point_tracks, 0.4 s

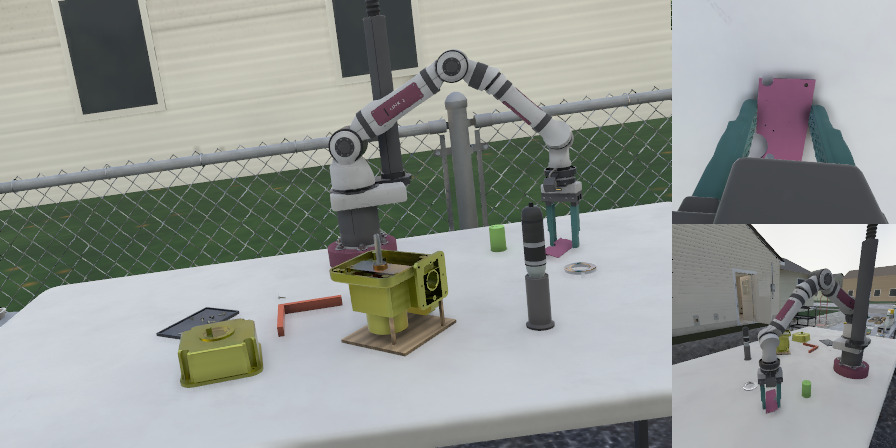R 525 40 1632, 13 96 23, 78 4 -63, 40. Camera 1258, -14 -96 -23
0: (560.4, 189.7, 1.605)
1: (550.8, 239.8, 1.651)
2: (576.5, 241.3, 1.613)

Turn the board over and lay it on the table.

0: (563.2, 189.5, 1.599)
1: (555.7, 239.1, 1.650)
2: (577.2, 242.3, 1.602)
